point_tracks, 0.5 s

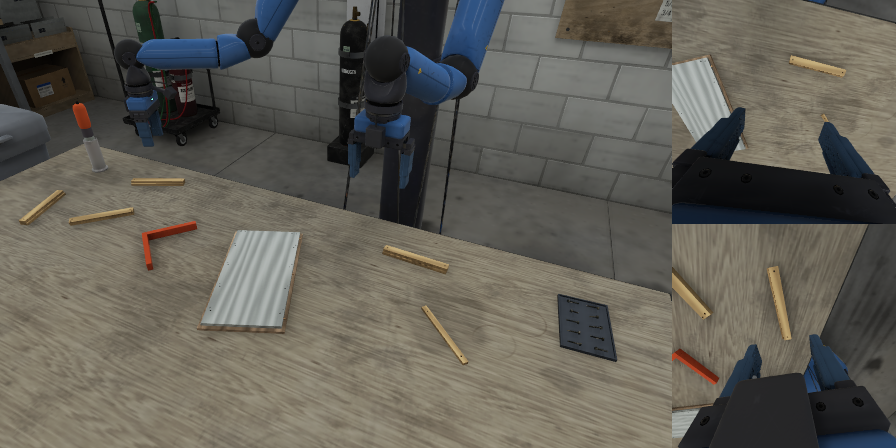R -522 -249 1231, 0 81 58, 1 -58 81, 64. L 86 -98 864, 0 82 58, 91 24 -34, 94. Base. Camera 665, 1 -82 -58
0: (140.5, 94.0, 1.161)
1: (146.3, 141.9, 1.197)
2: (156.7, 129.6, 1.265)
10: (381.8, 116.3, 0.795)
11: (405.4, 179.9, 0.844)
12: (351.7, 168.2, 0.883)
base: (0.000, 0.000, 0.000)

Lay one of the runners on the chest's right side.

0: (145.9, 115.2, 1.196)
1: (151.5, 161.2, 1.231)
2: (161.3, 148.2, 1.300)
10: (379.6, 146.2, 0.829)
11: (402.5, 205.5, 0.879)
12: (350.9, 193.3, 0.918)
